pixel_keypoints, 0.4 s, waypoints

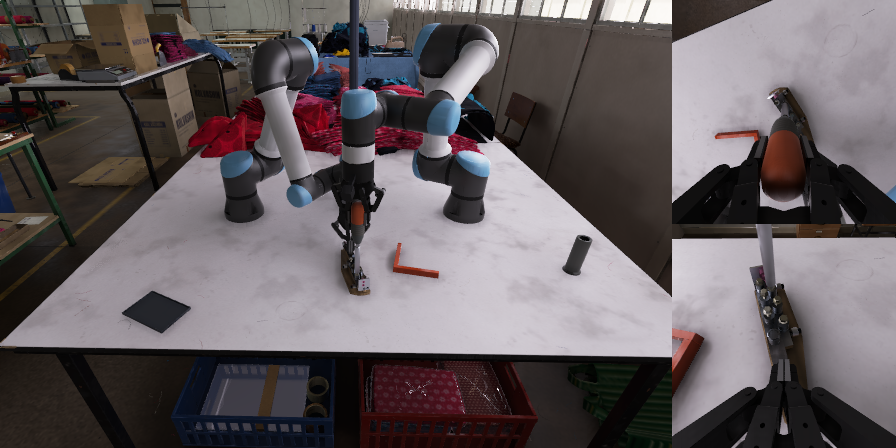R 45 65 1115, -2 98 -21, -100 -1 4, 0. L 56 -23 911, 3 86 50, -94 -15 30, 35. Camera 686, -1 -85 -52

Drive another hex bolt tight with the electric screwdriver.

R514476502517532503510532503 L522412497513479491530479504
